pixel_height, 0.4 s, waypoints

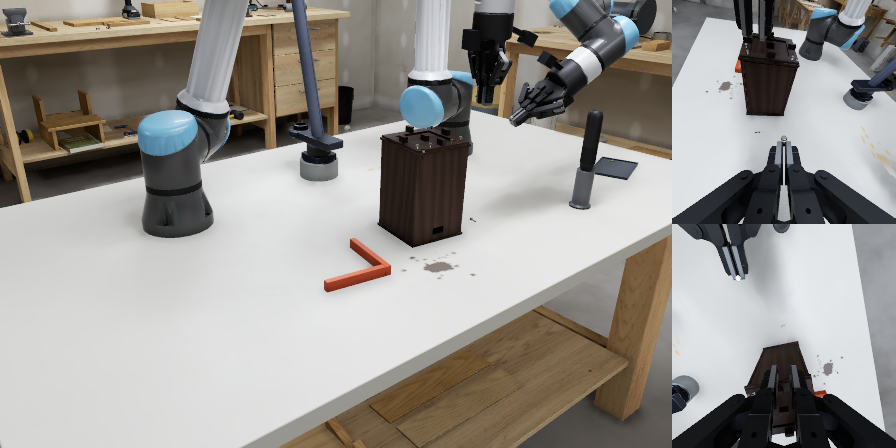R 296 260 1194, 0 100 0, 29 0 -96, 13. L 403 334 1293, -78 59 -23, -40 -18 90, 2. Camera 544, 0 42 91, 100 0 0

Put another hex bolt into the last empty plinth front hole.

R485091284500500500501 L504114229476510513498
